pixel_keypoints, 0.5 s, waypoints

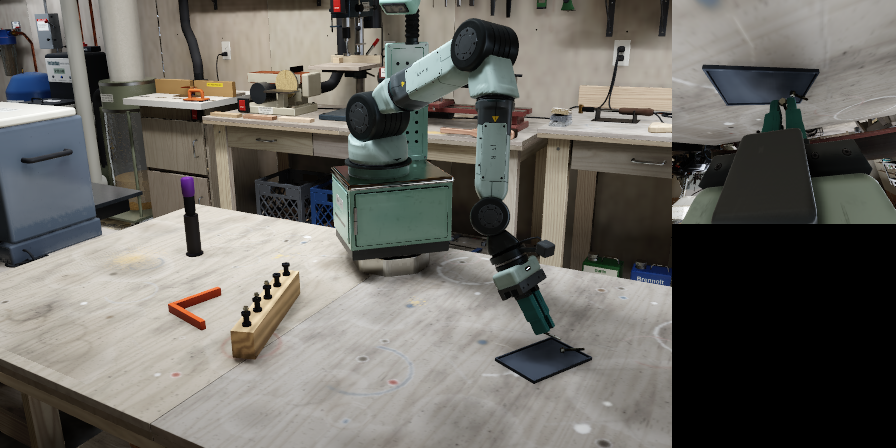R 384 188 1235, 43 90 -8, 66 -25 70, 11. Camera 627, -3 -95 -31

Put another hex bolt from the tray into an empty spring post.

R630514526633607543643605530
